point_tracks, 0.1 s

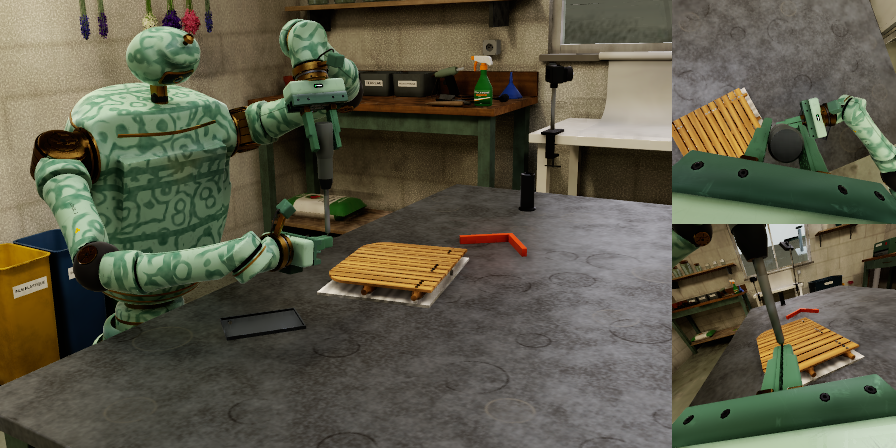R -22 35 1467, 64 -11 76, 76 14 -63, 2. L -19 -151 1418, 21 97 -13, -91 14 -39, 34. Base. Camera 1314, -4 -96 -26
0: (280.9, 249.3, 1.376)
1: (319.6, 239.9, 1.474)
2: (328.0, 241.7, 1.460)
10: (311.7, 82.8, 1.434)
11: (311.5, 144.2, 1.407)
12: (337.7, 141.4, 1.428)
base: (0.000, 0.000, 0.000)

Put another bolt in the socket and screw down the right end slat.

0: (280.6, 246.2, 1.374)
1: (319.3, 236.6, 1.471)
2: (327.1, 238.1, 1.459)
10: (311.7, 83.1, 1.434)
11: (313.8, 144.2, 1.409)
12: (335.2, 141.9, 1.427)
